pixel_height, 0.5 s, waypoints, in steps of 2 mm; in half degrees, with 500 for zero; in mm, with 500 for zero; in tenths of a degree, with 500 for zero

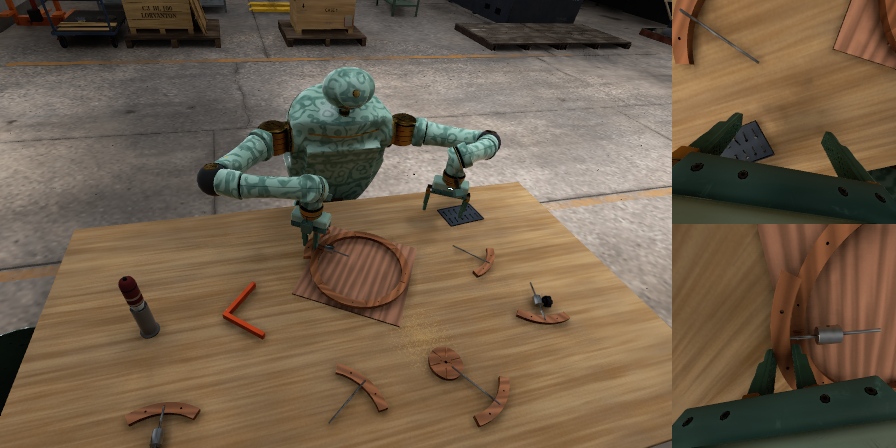R -29 812 816, 0 100 -1, 95 -1 -32, 23. L 417 776 969, 0 100 0, -96 0 27, 110. Base. Camera 1631, 4 66 75, 100 -6 0

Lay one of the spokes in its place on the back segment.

R313244408500500500477 L441209428501500500500
